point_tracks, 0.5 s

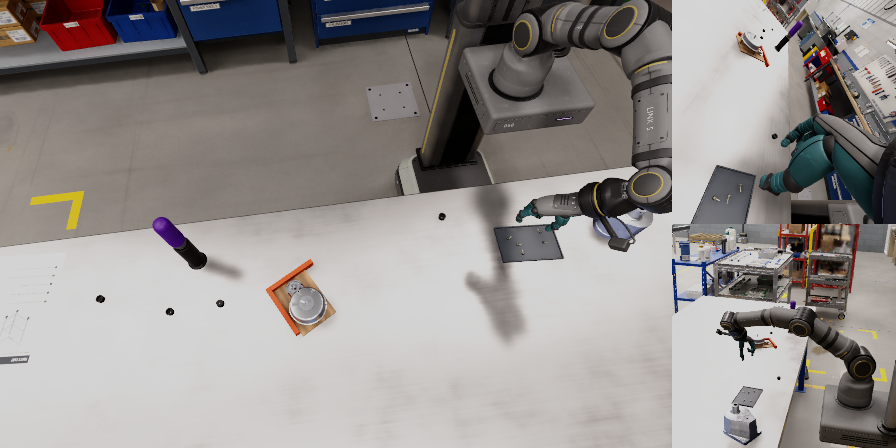R 416 -1 773, 7 39 92, -93 -30 19, 30, tips 12 10 105, 13 68 105, 5 37 62. Base. Camera 870, -4 -46 -89
0: (562.4, 196.4, 0.663)
1: (546.2, 226.0, 0.768)
2: (521.3, 218.7, 0.778)
3: (0.012, 0.010, 0.105)
4: (0.013, 0.068, 0.105)
5: (0.005, 0.037, 0.062)
base: (0.000, 0.000, 0.000)

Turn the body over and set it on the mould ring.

0: (562.4, 196.2, 0.663)
1: (546.1, 225.7, 0.769)
2: (521.5, 218.6, 0.778)
3: (0.013, 0.010, 0.105)
4: (0.013, 0.068, 0.106)
base: (-0.025, 0.145, 0.000)
